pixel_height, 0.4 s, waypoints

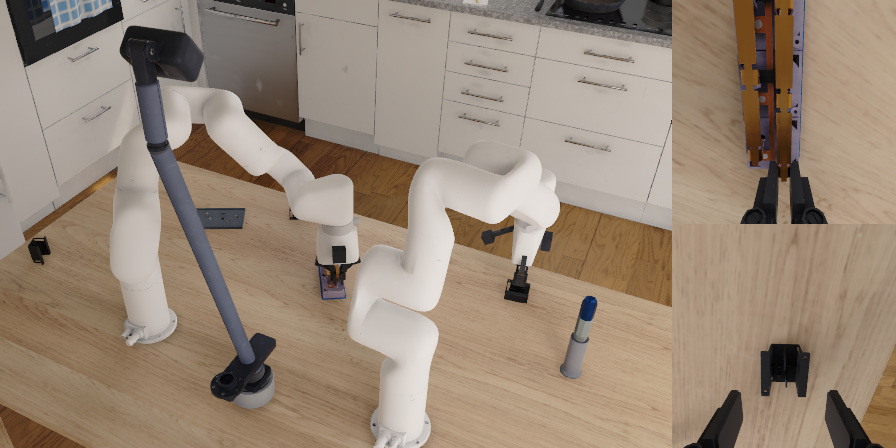R 457 1148 1354, 0 100 0, 29 0 96, 70. L 2 1169 1362, 1 100 0, 100 -1 8, 10. Camera 1240, 0 60 80, 100 0 0

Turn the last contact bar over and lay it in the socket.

R520269091 L337273071500499501515
